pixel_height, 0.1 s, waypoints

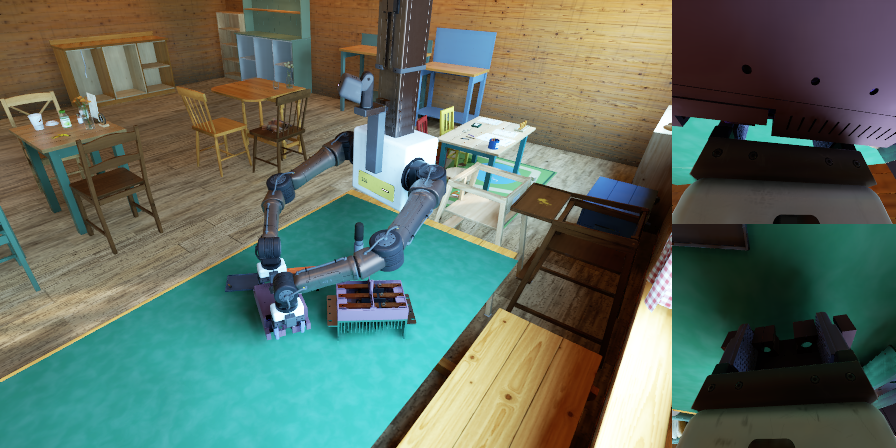R -222 957 1115, 0 100 1, 94 0 35, 71. L -146 959 911, 0 100 0, 94 0 35, 71. Base. Camera 1024, 0 53 85, 100 0 0

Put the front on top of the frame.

R272277110499500500490 L287319107500499500490 B500500500
